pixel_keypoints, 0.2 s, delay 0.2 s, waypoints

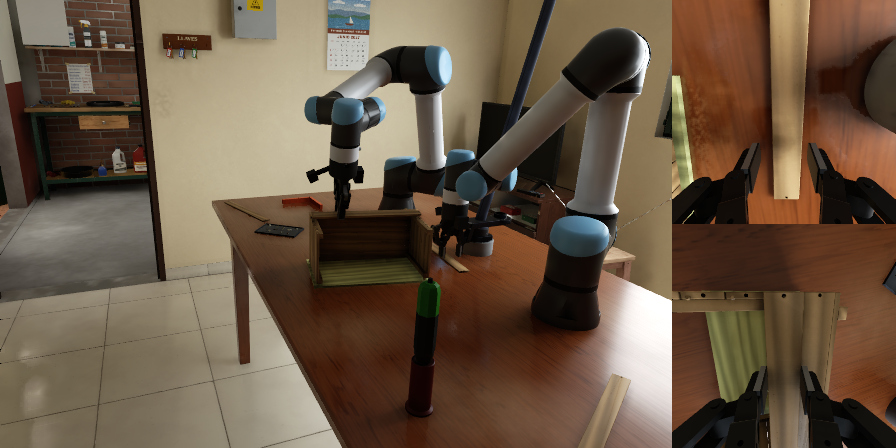R 12 -43 1329, -6 86 51, -16 -51 84, 31. L 344 78 1449, -2 95 31, 96 -7 27, 47. Camera 561, 2 -95 -31

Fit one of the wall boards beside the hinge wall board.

R506418501505484505502472498 L617480500
